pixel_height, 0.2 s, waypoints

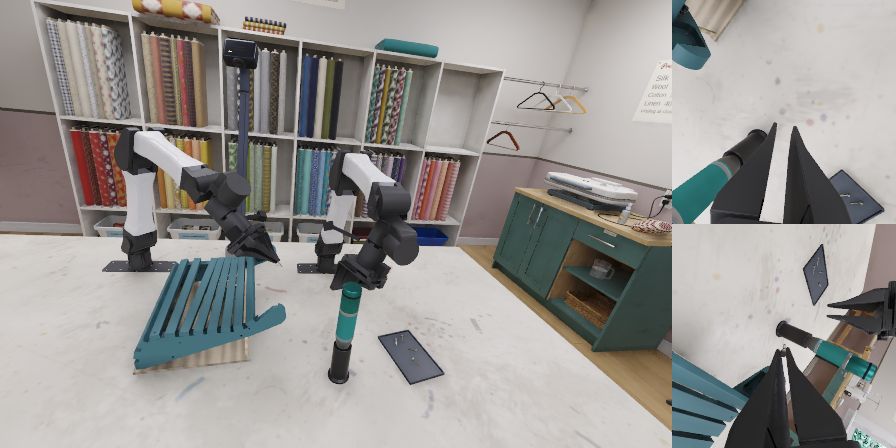R -113 377 666, 73 64 -25, 67 -73 10, 6. L 42 405 616, -36 93 -13, 60 33 73, 14. Camera 556, 4 37 93, 99 -11 0

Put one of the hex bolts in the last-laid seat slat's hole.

R261254176502495513494 L342292135496513492500
